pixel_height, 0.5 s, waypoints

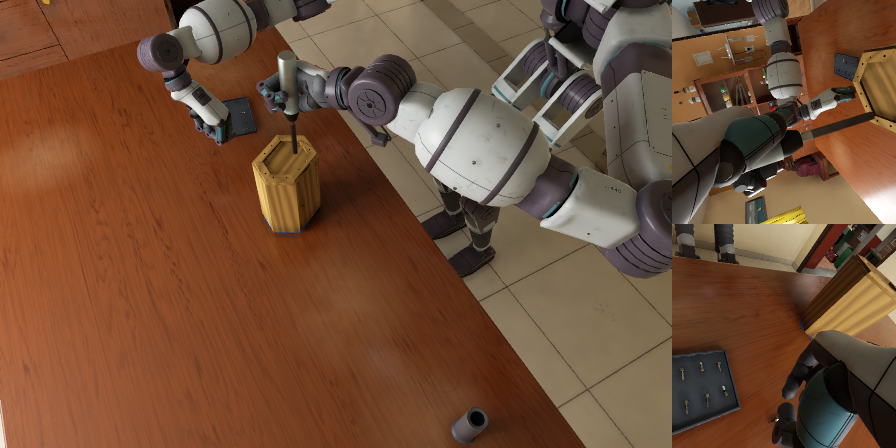R -318 954 904, -12 99 0, 85 11 -52, 0, tips 24 44 133, 27 73 135, 9 54 93. L -142 608 639, -90 39 -21, 21 -3 -98, 0, tips 83 -118 97, 31 -51 97, 8 -43 81. Base. Camera 1008, 0 83 55, 100 -1 0

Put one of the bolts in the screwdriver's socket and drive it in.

R215140049506433514500t500500500i500500500m500500500 L253111400500500499500t500500501i500500494m500496493 B500500500
